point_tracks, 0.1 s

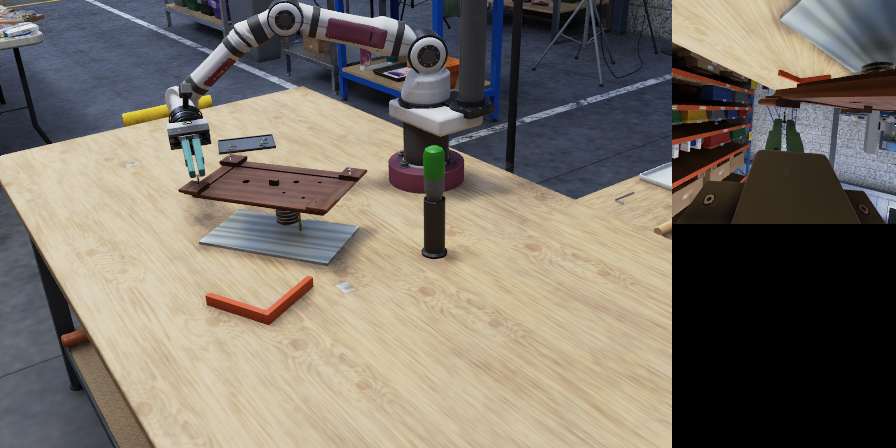R -264 -102 1377, 26 66 -70, 96 -17 20, 6. Camera 667, -6 -89 -45
0: (187.9, 132.5, 1.461)
1: (188.6, 170.2, 1.375)
2: (202.5, 168.0, 1.380)

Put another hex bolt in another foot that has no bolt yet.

0: (187.8, 134.1, 1.462)
1: (190.2, 171.6, 1.376)
2: (200.8, 169.9, 1.380)
